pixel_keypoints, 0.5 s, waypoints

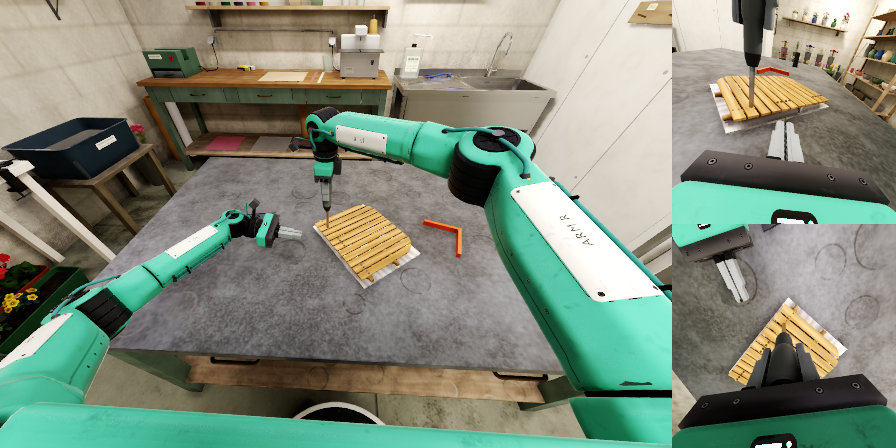R -29 -97 704, 0 72 70, 12 -69 71, 34. L -126 36 743, 98 17 10, -5 69 -72, 2. Base. Camera 601, 0 -72 -69

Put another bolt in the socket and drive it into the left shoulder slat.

R488399496489458503490446492 L425505501461516506462513496
